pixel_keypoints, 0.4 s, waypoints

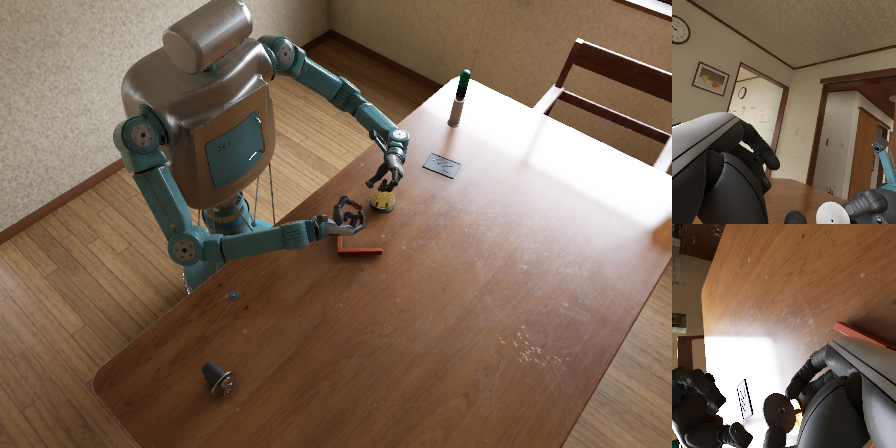R 60 -55 1461, 48 -77 41, 63 63 45, 17, tips 17 25 106, 17 69 107, 6 45 63. L 109 -95 1458, -65 74 -19, -50 -22 84, 29, tips 16 -17 107, 16 -77 108, 6 -43 74. Base. Camera 2031, 1 -61 -79

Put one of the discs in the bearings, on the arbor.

R505509513527456497532464494t501503499i501496499m500500500 L562402497532448503542450495t500500500i500500500m500500500 B500500500
